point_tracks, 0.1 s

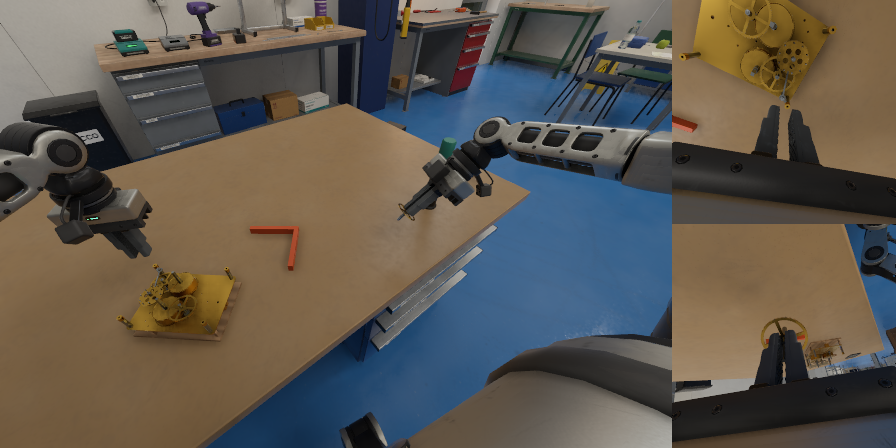R 175 -36 580, -64 62 45, 15 68 -72, 5. L -373 49 475, 1 70 72, -98 14 -13, 12. Base. Head -25 45. Camera 508, 0 -71 -71
0: (455.3, 169.9, 0.526)
1: (408.8, 203.8, 0.589)
2: (412.8, 210.8, 0.571)
10: (93.1, 200.5, 0.389)
11: (128.0, 250.2, 0.472)
12: (146.5, 247.6, 0.477)
base: (0.000, 0.000, 0.000)
head: (-0.431, 0.786)

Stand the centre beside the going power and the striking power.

0: (453.5, 165.9, 0.514)
1: (408.0, 202.7, 0.578)
2: (412.0, 208.7, 0.565)
10: (93.1, 200.5, 0.389)
11: (128.1, 250.2, 0.473)
12: (146.6, 247.6, 0.477)
head: (-0.429, 0.785)
